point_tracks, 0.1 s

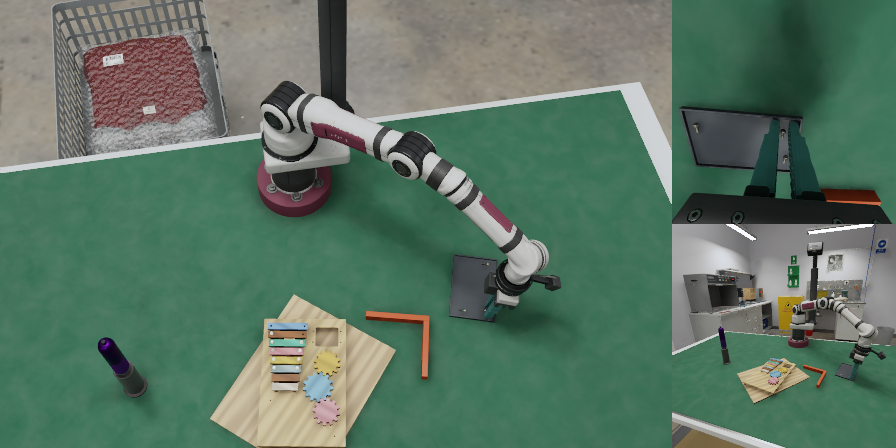R 322 178 1613, -12 48 87, -15 86 -49, 10. Camera 1504, -1 -50 -87
0: (506.5, 284.6, 1.509)
1: (489.2, 301.7, 1.621)
2: (488.5, 314.9, 1.606)

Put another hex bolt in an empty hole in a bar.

0: (506.4, 284.7, 1.510)
1: (489.0, 304.1, 1.619)
2: (488.5, 312.8, 1.609)
